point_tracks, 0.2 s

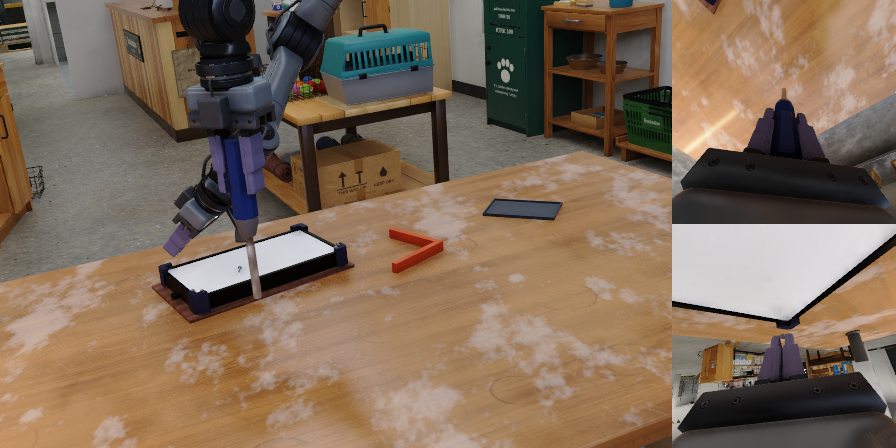R -295 40 1423, -60 64 49, -32 37 -87, 6. L -119 -53 975, 9 94 34, 90 6 -43, 30. Base. Camera 583, -10 -93 -35
0: (207.6, 202.2, 1.364)
1: (177.2, 242.0, 1.434)
2: (170.0, 247.6, 1.412)
10: (226.8, 85.2, 0.934)
11: (257.4, 181.5, 0.964)
12: (223.6, 179.9, 0.985)
base: (0.000, 0.000, 0.000)

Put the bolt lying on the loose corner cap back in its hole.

0: (205.2, 190.7, 1.358)
1: (173.6, 231.3, 1.426)
2: (168.4, 237.1, 1.406)
10: (226.5, 84.4, 0.934)
11: (246.8, 180.3, 0.970)
12: (233.2, 179.7, 0.978)
